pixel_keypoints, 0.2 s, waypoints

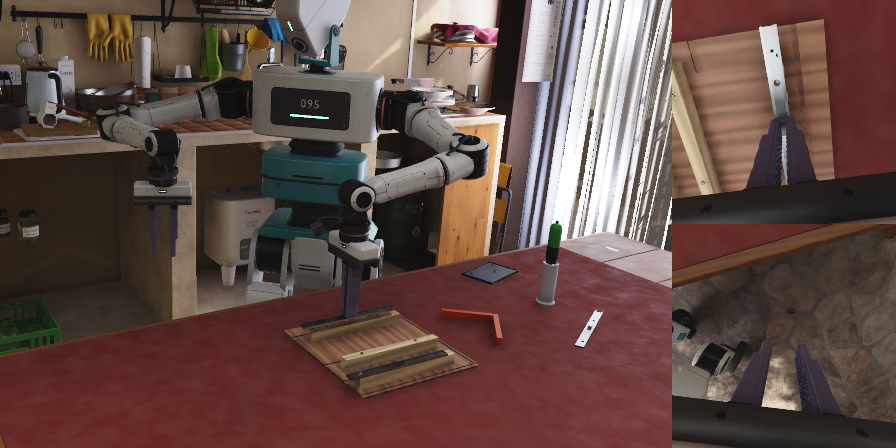R -408 64 1721, -5 96 29, -98 1 -20, 30. L 29 187 1580, -5 95 30, -53 -28 80, 7. Base. Camera 702, 5 -95 -29

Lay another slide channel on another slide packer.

L515552501510626499514631502 B500500500
